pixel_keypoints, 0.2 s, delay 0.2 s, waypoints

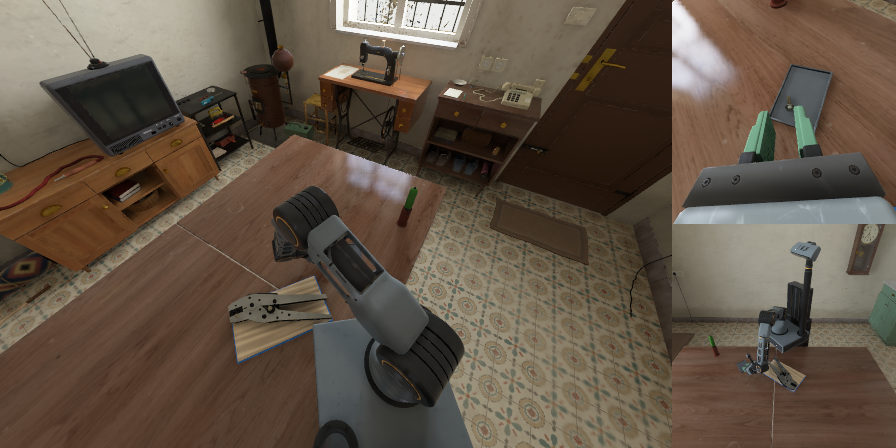R -28 85 854, 76 1 65, 47 69 -56, 27. Base. Camera 779, 0 -62 -78

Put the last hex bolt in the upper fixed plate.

R465535502489526502495540502 B500500500
